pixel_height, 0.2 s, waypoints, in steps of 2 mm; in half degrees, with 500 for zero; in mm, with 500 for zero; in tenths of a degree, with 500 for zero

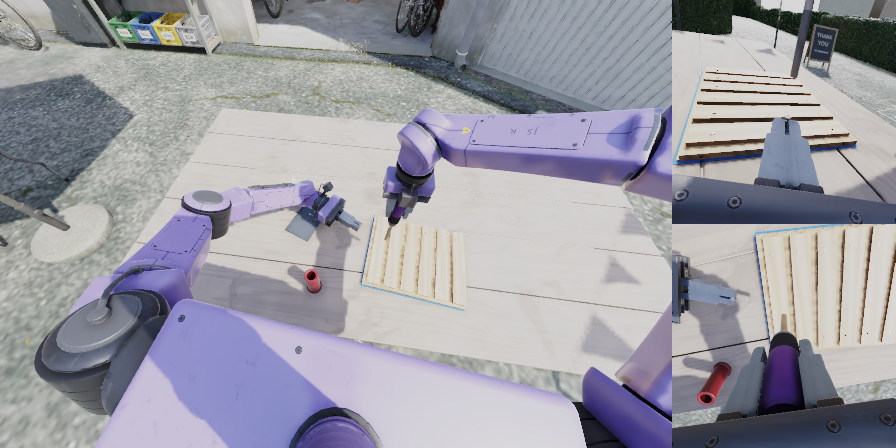R 149 456 304, 1 100 -1, 99 -1 -16, 30. L 67 631 363, 83 12 -54, -55 0 -84, 2. Base. Camera 1466, 0 86 50, 100 0 0

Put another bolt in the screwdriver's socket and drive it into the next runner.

R375196512501500501491 L356225417500500500498 B500500500
